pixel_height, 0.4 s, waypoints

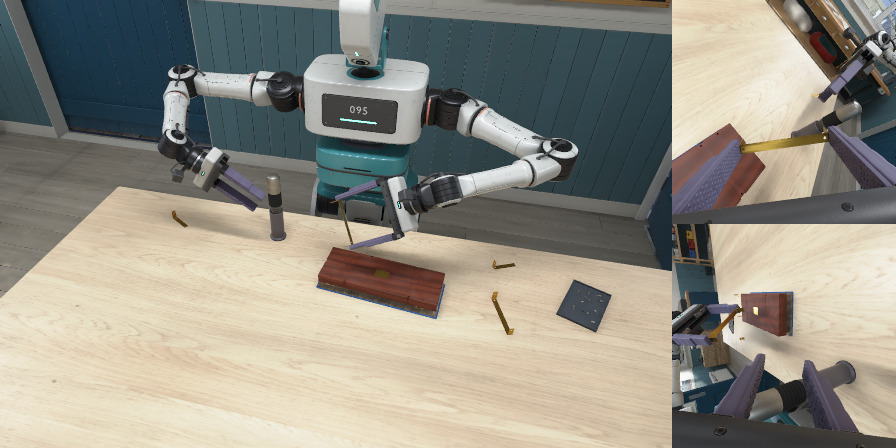R -212 772 1071, 81 55 -21, -47 82 32, 50. L 34 758 964, -83 51 22, -28 -73 63, 116. Base. Camera 938, 0 62 78, 100 0 0

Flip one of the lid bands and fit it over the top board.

R224199136519508535478 L348229158463524473490 B500500500
